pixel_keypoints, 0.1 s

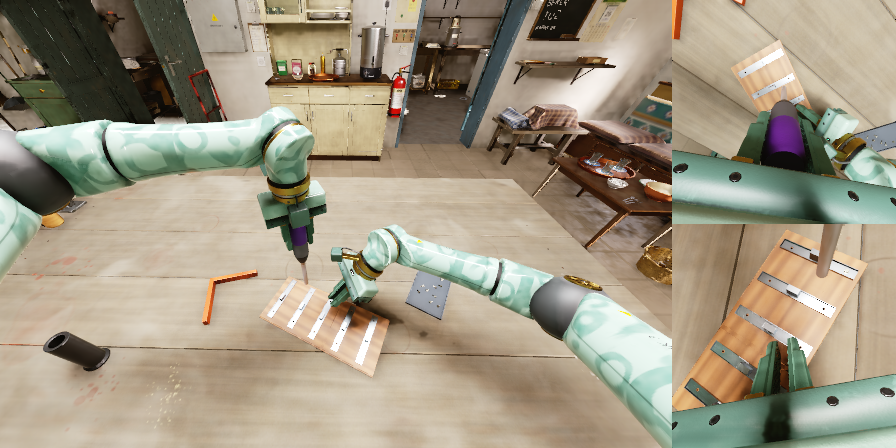R -3 192 574, -56 71 43, -30 -66 69, 10. L -77 34 467, 0 73 68, 91 -28 30, 33. Base. Camera 1343, 0 -73 -68

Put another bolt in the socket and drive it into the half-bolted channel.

R543561496520613511516598511 L473453414488524427467535431 B500500500
